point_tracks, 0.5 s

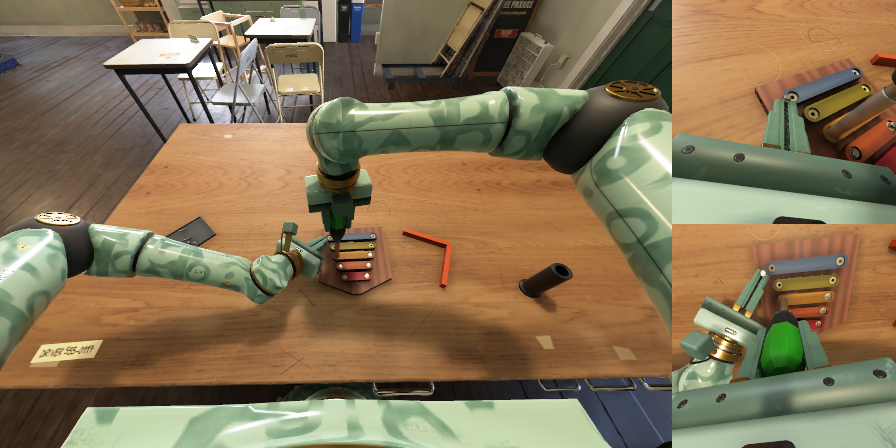R 3 -1 473, 0 59 80, 98 -15 11, 34. L -39 50 609, 49 -28 83, 83 45 -34, 3. Base. Camera 543, 0 -60 -80
0: (337.1, 179.7, 0.376)
1: (323.8, 224.3, 0.469)
2: (349.0, 220.5, 0.476)
10: (292.2, 259.5, 0.510)
11: (324.1, 243.3, 0.606)
12: (317.4, 239.4, 0.613)
base: (0.000, 0.000, 0.000)

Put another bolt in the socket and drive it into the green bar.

0: (337.6, 168.7, 0.358)
1: (331.8, 216.0, 0.454)
2: (341.5, 214.6, 0.456)
10: (292.3, 259.9, 0.512)
11: (323.7, 243.9, 0.608)
12: (317.8, 240.4, 0.615)
